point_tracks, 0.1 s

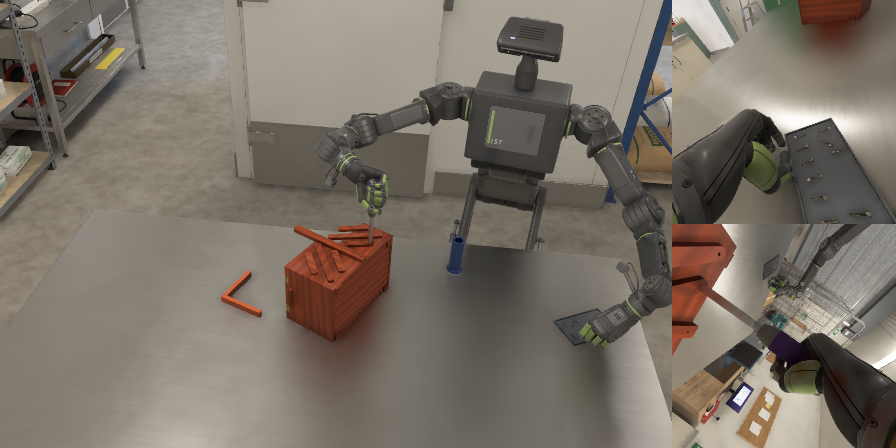R 99 -35 1682, 7 76 -65, 98 7 19, 0, tips 36 63 103, 20 35 71, 5 35 70, -9 31 65, -21 38 54. L 676 301 1794, -14 61 78, 90 -26 36, 0, tips 18 -36 106, 18 -59 108, 6 -44 74, -10 -40 66, -22 -39 59. Base. Camera 2090, 1 -80 -60
0: (369.7, 174.8, 1.760)
1: (370.7, 208.8, 1.680)
2: (378.4, 209.4, 1.684)
3: (0.036, 0.063, 0.103)
4: (0.020, 0.035, 0.071)
5: (0.005, 0.035, 0.070)
6: (-0.009, 0.031, 0.065)
7: (-0.021, 0.038, 0.054)
10: (609.2, 313.2, 1.700)
11: (591.5, 334.6, 1.798)
12: (585.7, 337.0, 1.791)
13: (0.018, -0.036, 0.106)
14: (0.018, -0.059, 0.108)
15: (0.006, -0.044, 0.074)
16: (-0.010, -0.040, 0.066)
17: (-0.022, -0.039, 0.059)
base: (0.000, 0.000, 0.000)

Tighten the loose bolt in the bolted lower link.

0: (369.1, 175.3, 1.762)
1: (370.1, 209.0, 1.681)
2: (377.9, 209.6, 1.685)
3: (0.034, 0.065, 0.102)
4: (0.022, 0.044, 0.058)
5: (0.005, 0.043, 0.058)
6: (-0.010, 0.042, 0.052)
7: (-0.020, 0.038, 0.054)
10: (609.1, 313.4, 1.700)
11: (591.4, 334.7, 1.798)
12: (585.5, 337.2, 1.791)
15: (0.006, -0.044, 0.075)
17: (-0.021, -0.039, 0.058)
